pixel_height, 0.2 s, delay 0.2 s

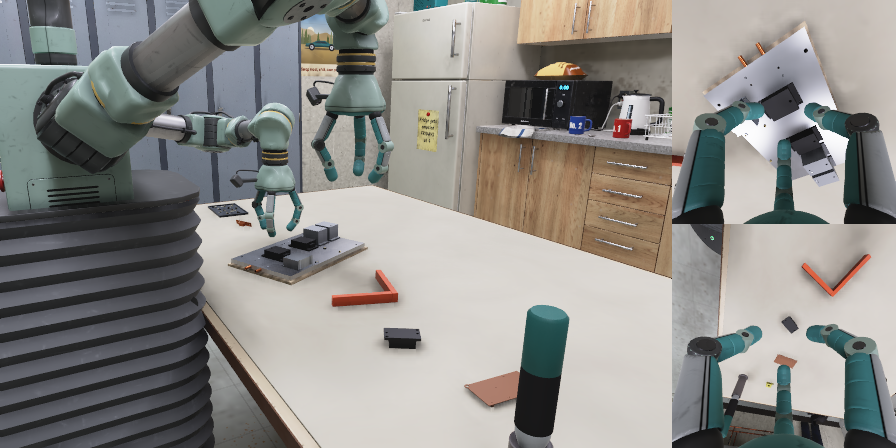R 31 137 800, 0 100 0, 95 0 32, 58, tips 0 -37 147, 32 19 147, -32 19 146. L -140 329 1139, -2 100 1, -81 -2 59, 53, tips 0 35 146, 30 -17 146, -30 -17 146. Base. Camera 421, 0 27 96, 100 -1 0

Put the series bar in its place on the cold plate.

R354170284500500500499t500501500i500500500m499500500 L274221104500500500501t500501500i500500500m500500500 B500500500
